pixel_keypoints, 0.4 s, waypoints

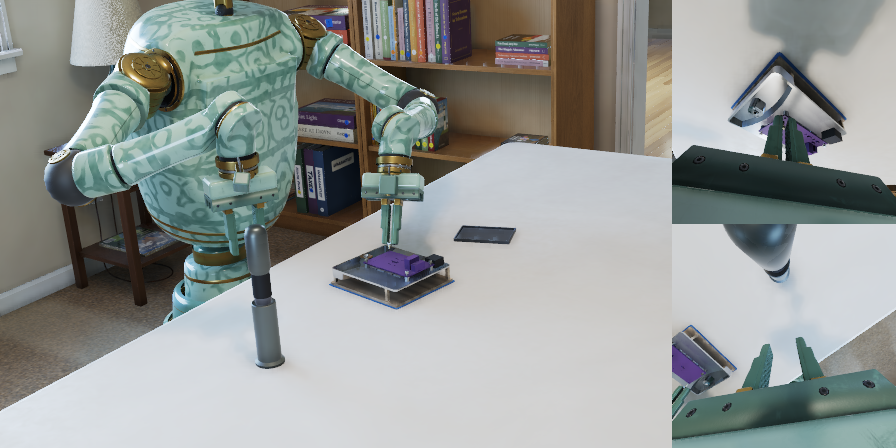R -146 33 1576, 8 94 34, -92 20 -33, 33. L 102 27 1816, -6 99 -9, 96 3 -29, 6. Base. Camera 1476, -8 -94 -34

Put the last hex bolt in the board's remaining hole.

R403425500 L557428500559522501548521500 B500500500
